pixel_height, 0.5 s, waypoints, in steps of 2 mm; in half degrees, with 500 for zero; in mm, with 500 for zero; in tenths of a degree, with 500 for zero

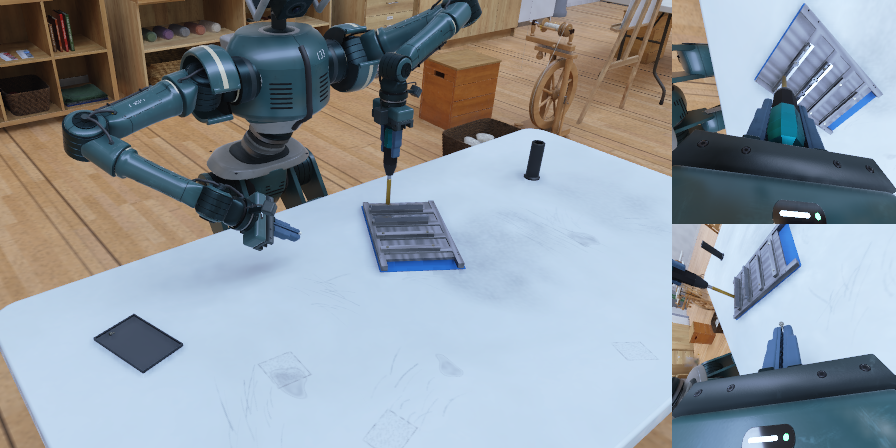R -76 716 1178, 73 56 39, 7 51 -86, 2. L 152 622 1444, 1 100 0, 51 -1 -86, 33. Base. Camera 1575, 1 50 86, 100 -3 0

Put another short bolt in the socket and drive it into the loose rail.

R321223429475478461498 L389149476499500501467 B500500500
